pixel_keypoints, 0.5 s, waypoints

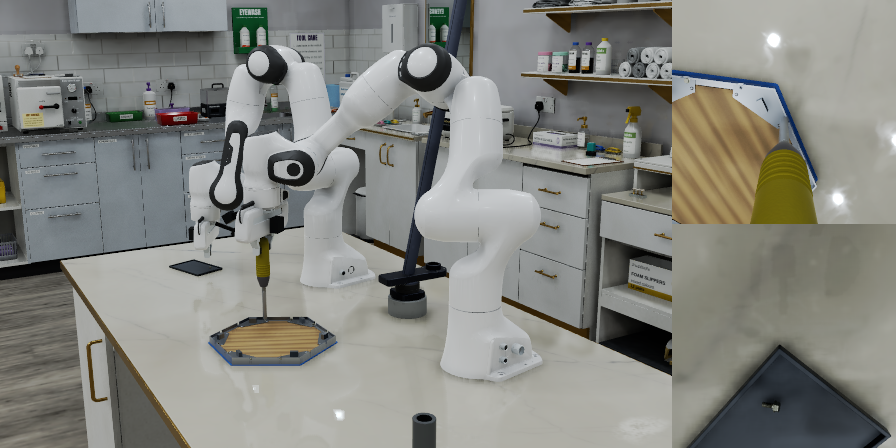R -397 90 2468, 2 97 23, -6 23 -97, 0. L -181 58 1960, -2 97 25, 42 -22 88, 34. Camera 707, -2 -97 -23

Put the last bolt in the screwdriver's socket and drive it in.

R371487500377541501368545499 L425467501430534499421541502
